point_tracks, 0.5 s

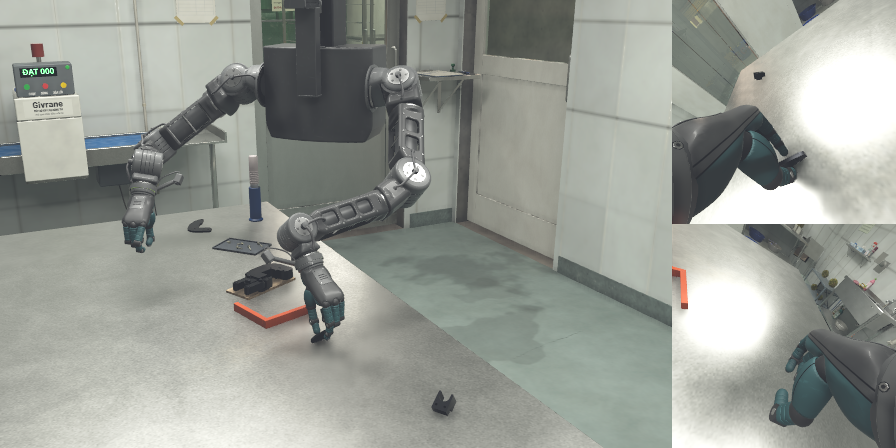R -474 67 1767, 1 95 31, -10 31 -95, 16, tips 17 25 106, 17 69 107, 6 43 74, -10 40 66. L -30 232 1533, 1 95 31, -62 -23 75, 10, tips 15 -29 124, 15 -64 125, 6 -43 74, -10 -40 66. Base. Camera 700, -1 -95 -30
0: (139.9, 203.5, 1.730)
1: (146.8, 247.4, 1.784)
2: (141.7, 252.3, 1.750)
3: (0.017, 0.025, 0.106)
4: (0.017, 0.069, 0.107)
5: (0.006, 0.043, 0.074)
6: (-0.010, 0.040, 0.066)
10: (320.0, 278.8, 1.496)
11: (316.9, 328.1, 1.544)
12: (325.4, 332.9, 1.522)
13: (0.015, -0.029, 0.124)
14: (0.015, -0.064, 0.125)
15: (0.006, -0.043, 0.074)
16: (-0.010, -0.040, 0.066)
base: (0.000, 0.000, 0.000)

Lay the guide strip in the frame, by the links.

0: (140.0, 203.5, 1.731)
1: (146.9, 247.4, 1.784)
2: (141.8, 252.3, 1.750)
4: (0.018, 0.069, 0.107)
5: (0.006, 0.044, 0.073)
10: (320.1, 278.7, 1.496)
11: (318.4, 328.7, 1.540)
12: (324.1, 331.9, 1.525)
13: (0.015, -0.037, 0.124)
14: (0.016, -0.058, 0.125)
